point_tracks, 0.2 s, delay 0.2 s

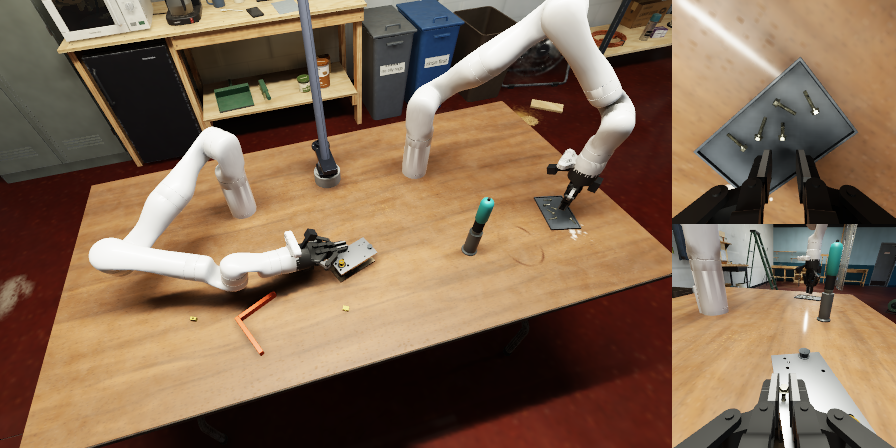R 9 71 1056, 90 -19 38, 41 66 -63, 8. L 754 -73 1158, 5 65 76, 63 -61 48, 22. Camera 923, -5 -65 -76
0: (300.3, 255.9, 1.011)
1: (336.1, 243.5, 1.065)
2: (340.0, 250.0, 1.048)
10: (582.3, 173.0, 1.066)
11: (566.8, 196.9, 1.168)
12: (562.6, 204.4, 1.148)

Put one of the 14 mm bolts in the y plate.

0: (300.3, 255.4, 1.011)
1: (335.1, 241.4, 1.070)
2: (340.9, 251.3, 1.043)
10: (582.3, 173.0, 1.066)
11: (566.8, 196.9, 1.168)
12: (562.7, 204.4, 1.147)
